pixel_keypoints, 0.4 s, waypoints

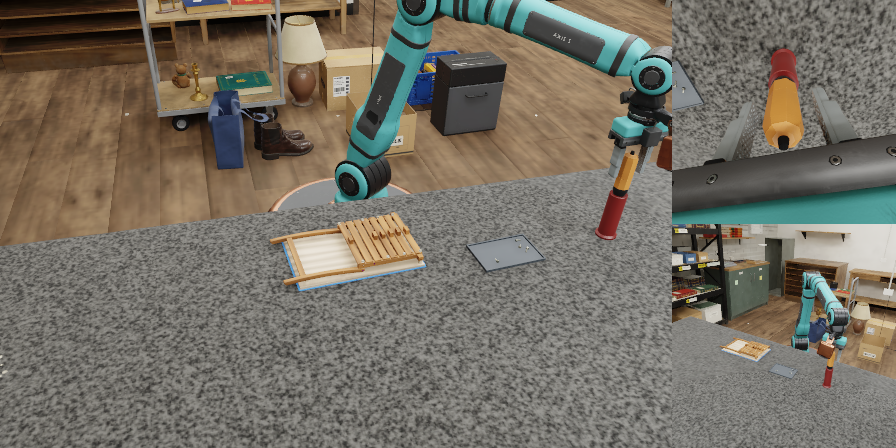R 640 -121 1329, 0 81 58, 96 -16 23, 56. Base. Camera 855, 0 -81 -58

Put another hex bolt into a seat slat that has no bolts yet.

R813286459782370461809363461 B500500500
